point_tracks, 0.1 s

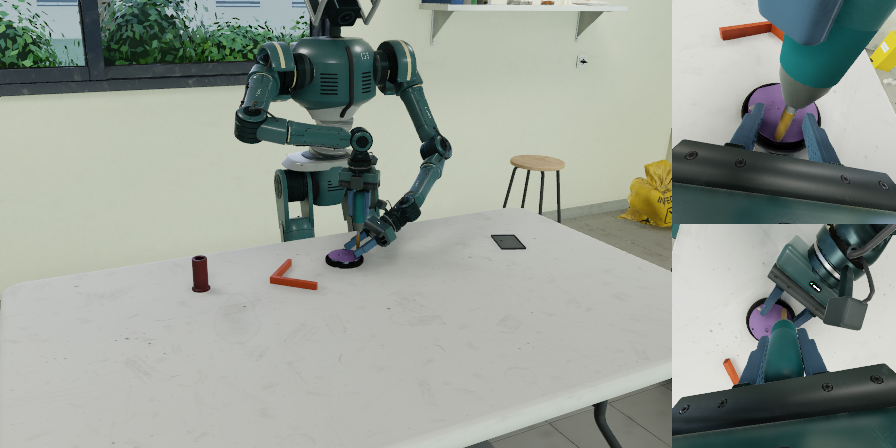R 65 -37 1814, -1 94 34, 97 9 -23, 33. L 50 74 1849, -80 56 -20, -43 -31 85, 48. Base. Camera 1491, 1 -94 -34
0: (358.7, 169.5, 1.774)
1: (348.8, 209.4, 1.820)
2: (366.9, 211.0, 1.808)
10: (384.4, 225.2, 1.873)
11: (346.9, 244.4, 1.878)
12: (357.5, 252.5, 1.821)
base: (0.000, 0.000, 0.000)

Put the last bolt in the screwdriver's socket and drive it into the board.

0: (358.8, 172.1, 1.775)
1: (351.9, 212.1, 1.820)
2: (363.9, 213.2, 1.812)
10: (384.5, 226.6, 1.876)
11: (347.3, 246.2, 1.882)
12: (357.9, 254.4, 1.824)
